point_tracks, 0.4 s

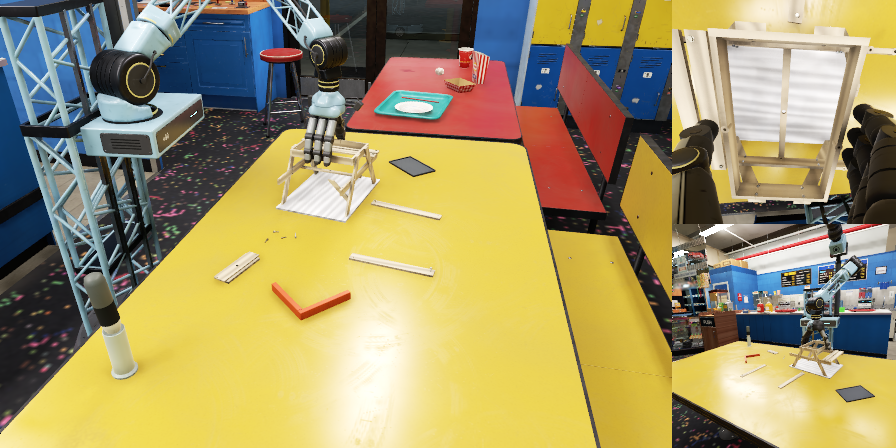R -19 -232 1569, 1 87 50, -39 46 -80, 152, tips 0 -91 176, 30 88 178, 0 88 178, -30 88 178. Base. Camera 729, -1 -87 -49
0: (328.1, 107.4, 1.509)
1: (339.6, 136.9, 1.638)
2: (316.8, 156.4, 1.500)
3: (0.000, -0.091, 0.176)
4: (0.030, 0.088, 0.178)
5: (0.000, 0.088, 0.178)
6: (-0.030, 0.088, 0.178)
base: (0.000, 0.000, 0.000)

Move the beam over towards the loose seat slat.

0: (328.1, 107.4, 1.509)
1: (338.2, 138.1, 1.628)
2: (318.5, 155.0, 1.509)
3: (0.000, -0.076, 0.176)
4: (0.030, 0.074, 0.178)
5: (0.000, 0.074, 0.178)
6: (-0.030, 0.074, 0.178)
